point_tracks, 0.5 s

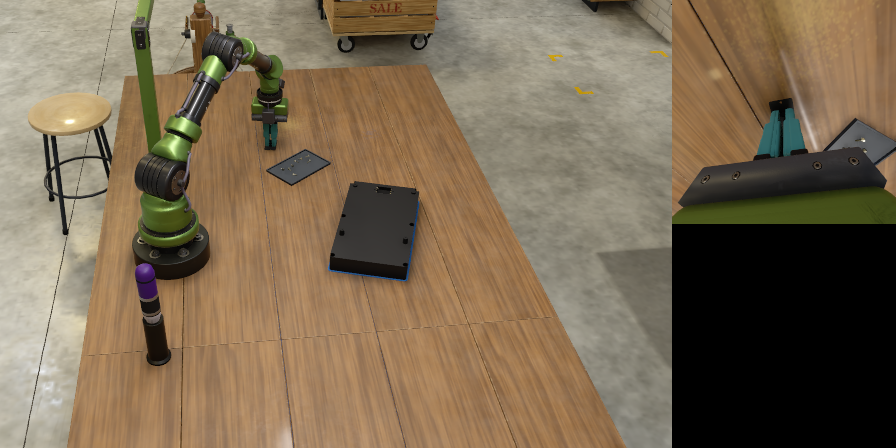R -180 -231 2140, -3 79 61, 100 5 -2, 7. Camera 1902, 3 -79 -61
0: (268.9, 100.8, 2.067)
1: (264.9, 139.1, 2.141)
2: (274.8, 139.6, 2.140)

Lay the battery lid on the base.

0: (269.3, 95.9, 2.056)
1: (265.8, 134.5, 2.130)
2: (274.7, 135.0, 2.129)
